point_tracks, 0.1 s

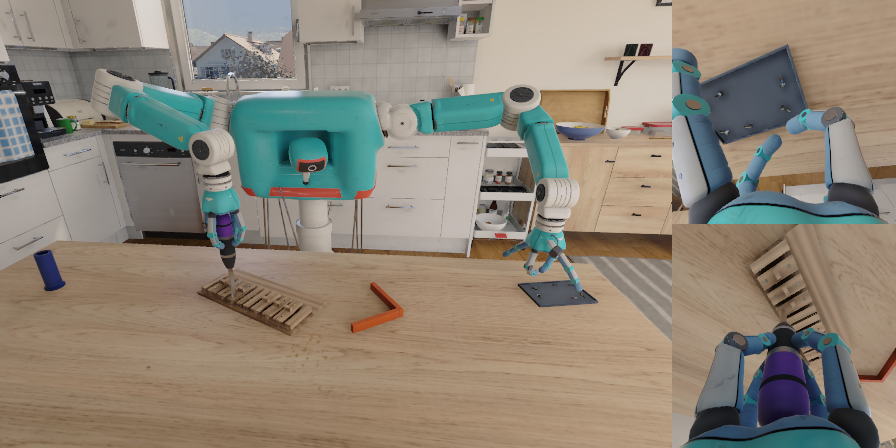R -252 37 832, 2 92 39, 95 10 -28, 29, tips 0 -21 123, 20 0 122, 0 21 122, -21 0 122. L 508 125 912, 2 92 39, -87 21 -44, 13, tips 0 13 111, 96 0 108, 0 -13 111, -96 0 109. Base. Camera 535, -2 -92 -40
0: (217.7, 189.2, 0.786)
1: (216.1, 238.1, 0.839)
2: (234.5, 240.4, 0.826)
3: (0.000, -0.021, 0.123)
4: (0.020, 0.000, 0.122)
5: (0.000, 0.021, 0.122)
6: (-0.021, 0.000, 0.122)
10: (547.0, 229.2, 0.865)
11: (532.8, 274.5, 0.905)
12: (541.0, 271.0, 0.920)
13: (0.000, 0.013, 0.111)
14: (0.096, 0.000, 0.108)
15: (0.000, -0.013, 0.111)
16: (-0.096, 0.000, 0.109)
base: (0.000, 0.000, 0.000)

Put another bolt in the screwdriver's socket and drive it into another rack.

0: (217.9, 190.7, 0.788)
1: (219.1, 239.7, 0.839)
2: (231.9, 241.4, 0.830)
3: (0.001, 0.002, 0.110)
4: (-0.009, -0.003, 0.104)
5: (0.001, -0.011, 0.101)
6: (0.009, -0.003, 0.103)
10: (547.0, 229.3, 0.865)
11: (532.9, 274.5, 0.905)
12: (541.0, 271.1, 0.919)
14: (0.096, 0.000, 0.109)
base: (0.000, 0.000, -0.001)
